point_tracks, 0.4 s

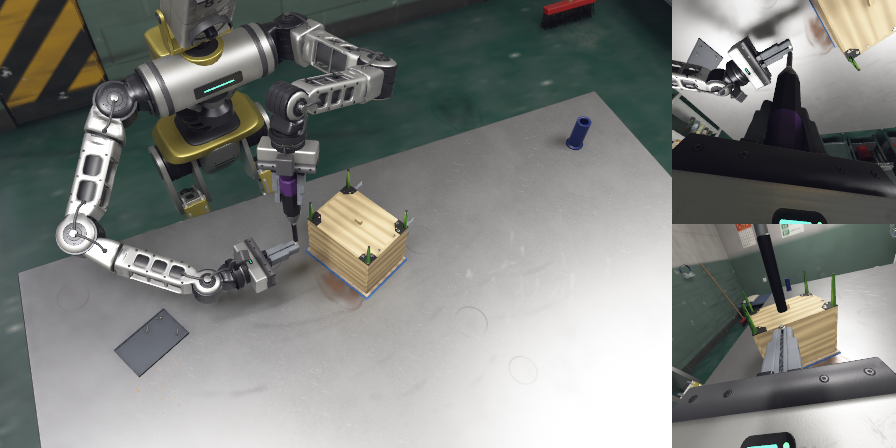R -98 53 1440, 85 -39 37, 53 70 -48, 2. L -92 -54 1270, -2 79 61, 99 9 -8, 34. Base. Camera 2148, -1 -57 -82
0: (243.8, 268.4, 1.396)
1: (289.3, 242.9, 1.445)
2: (294.1, 249.9, 1.435)
10: (287.1, 143.2, 1.196)
11: (301.9, 196.9, 1.268)
12: (275.2, 194.5, 1.272)
base: (0.000, 0.000, 0.000)

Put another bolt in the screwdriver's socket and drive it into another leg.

0: (243.4, 267.5, 1.381)
1: (289.1, 241.3, 1.431)
2: (294.6, 249.3, 1.419)
10: (287.0, 142.6, 1.195)
11: (299.3, 196.1, 1.267)
12: (277.6, 194.1, 1.271)
